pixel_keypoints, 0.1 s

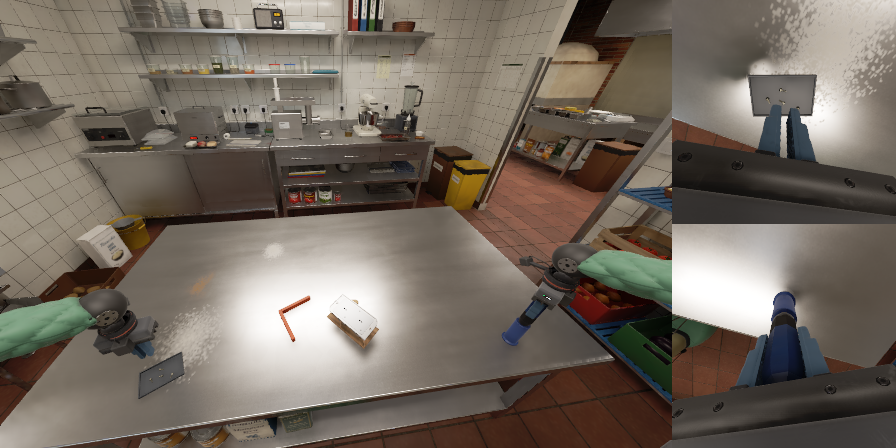R 603 262 683, 0 82 57, 79 -35 51, 32. L -541 365 638, 0 81 58, 94 -21 29, 8. Camera 1534, 0 -82 -58

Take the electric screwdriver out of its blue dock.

R718586496693631500698620493 L289655501319686502304693500
